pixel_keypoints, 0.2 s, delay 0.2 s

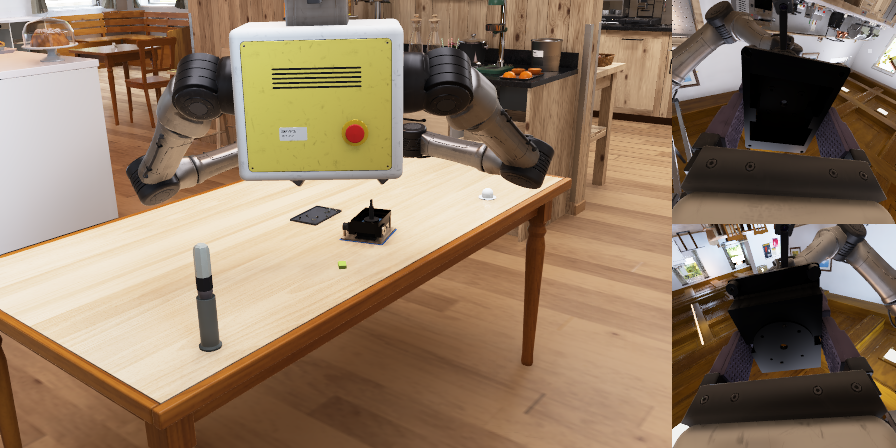R 26 -214 1832, -100 2 6, -5 35 -94, 79. L -7 -212 1834, 100 -1 -5, 4 -35 94, 81. Base. Camera 733, -3 -94 -34

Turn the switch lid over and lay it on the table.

R555374500509371497508382504 L451378500497370503496385497 B500500500
